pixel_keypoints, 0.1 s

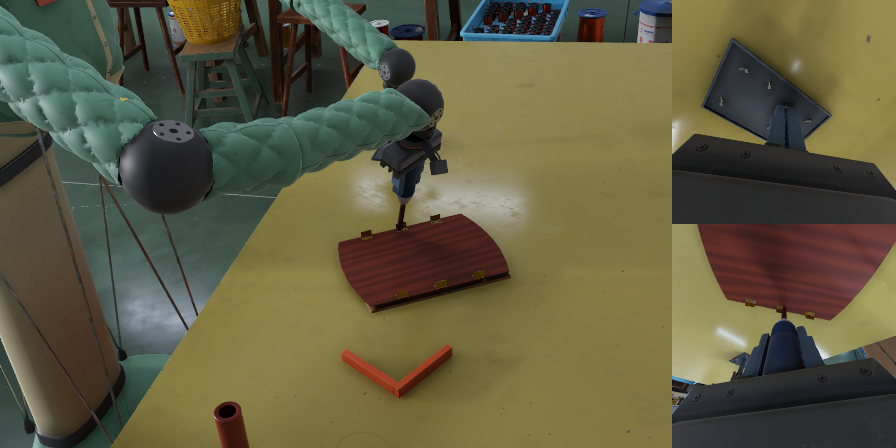R 135 -79 1464, -2 59 81, -75 53 -40, 36. L 161 -195 1915, 8 84 54, 8 53 -84, 2. Camera 1655, -9 -84 -54

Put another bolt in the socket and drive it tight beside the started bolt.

R575373499572432494566440504 L561317500563385502562381498
